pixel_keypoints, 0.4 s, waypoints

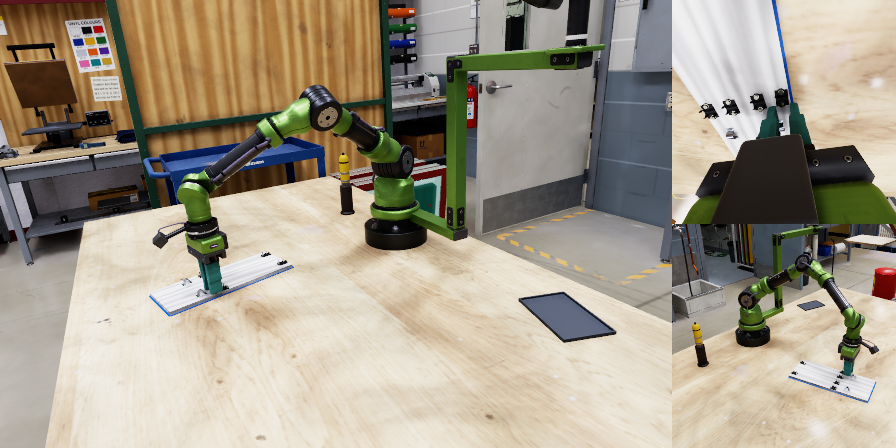R -274 137 1024, 8 94 34, 62 21 -75, 18. Camera 473, -8 -94 -33

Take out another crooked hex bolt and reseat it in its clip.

R367517501374588499381595504
